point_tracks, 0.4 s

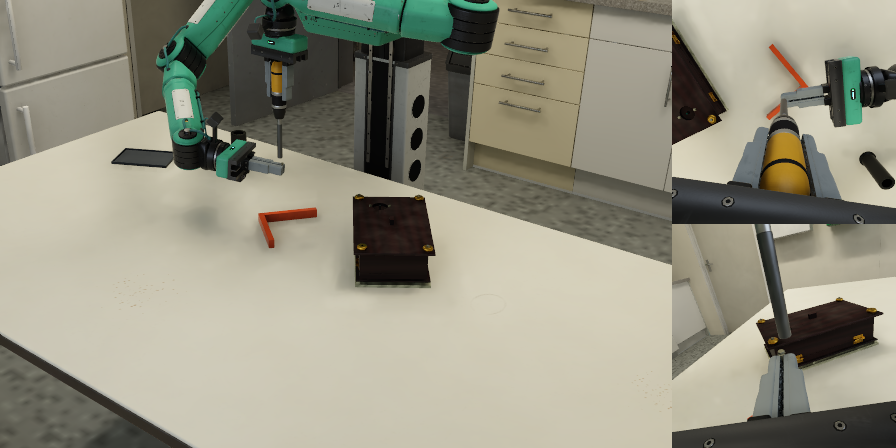R -124 -118 1828, 95 22 -21, -29 43 -85, 2. L -116 -269 1743, -3 90 44, -80 -28 53, 30. Base. Camera 860, 1 -89 -45
0: (225.2, 156.4, 1.853)
1: (278.9, 165.8, 1.837)
2: (275.4, 169.7, 1.818)
10: (278.3, 32.6, 1.691)
11: (269.1, 88.8, 1.756)
12: (287.7, 93.7, 1.730)
base: (0.000, 0.000, 0.000)

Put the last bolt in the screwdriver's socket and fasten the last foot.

0: (225.3, 156.3, 1.853)
1: (278.9, 165.9, 1.836)
2: (275.6, 169.5, 1.819)
10: (280.2, 35.7, 1.698)
11: (272.8, 92.1, 1.761)
12: (287.6, 96.0, 1.739)
